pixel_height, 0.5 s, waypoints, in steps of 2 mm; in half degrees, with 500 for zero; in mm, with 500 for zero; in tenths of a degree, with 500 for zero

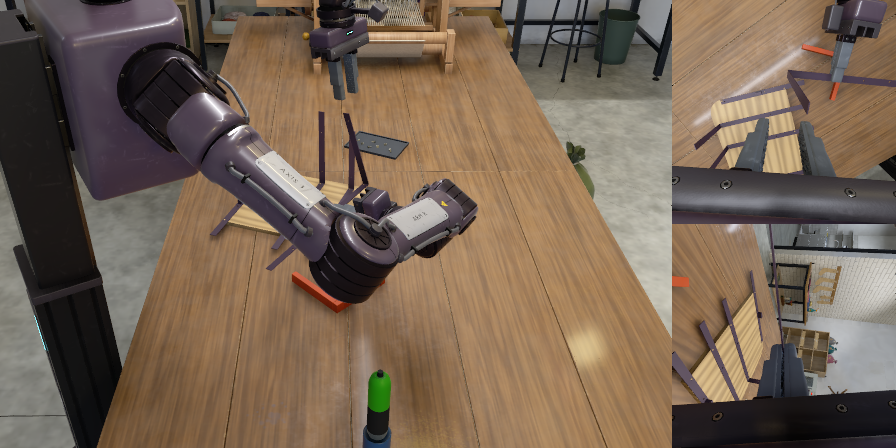R 3 727 1092, -74 22 64, -26 -97 3, 1. L 19 534 1209, 13 99 -10, -62 0 -78, 29. Base. Camera 1655, 0 57 82, 100 0 0

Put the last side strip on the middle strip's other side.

R328216456491500515499 L345102549499502499497 B500500500
